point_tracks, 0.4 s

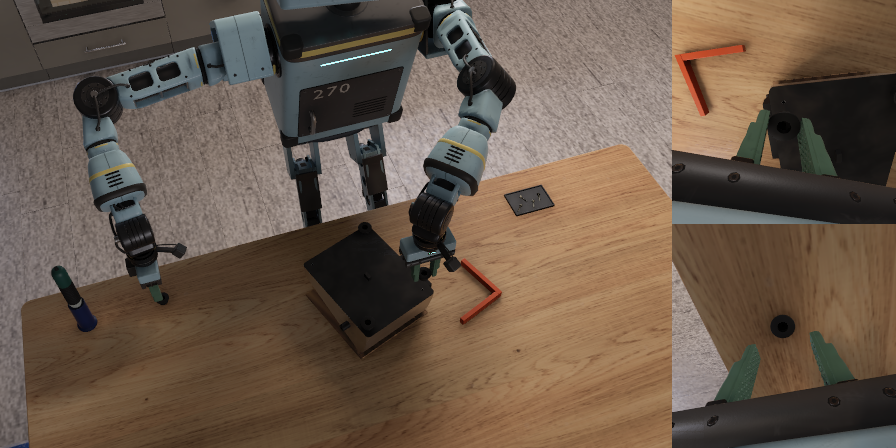R -437 150 1764, 2 63 78, 31 74 -60, 56. L 197 109 1629, 2 62 78, -95 25 -17, 32. Base. Camera 2300, -2 -62 -79
0: (143.2, 255.6, 1.670)
1: (152.1, 272.6, 1.787)
2: (157.0, 297.5, 1.741)
10: (427.3, 239.2, 1.535)
11: (412.2, 274.7, 1.624)
12: (434.0, 268.6, 1.633)
base: (0.000, 0.000, 0.000)

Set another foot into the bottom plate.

0: (143.2, 255.6, 1.670)
1: (152.0, 272.6, 1.787)
2: (156.9, 297.5, 1.741)
10: (427.1, 245.2, 1.550)
11: (418.6, 278.2, 1.643)
12: (427.1, 275.8, 1.646)
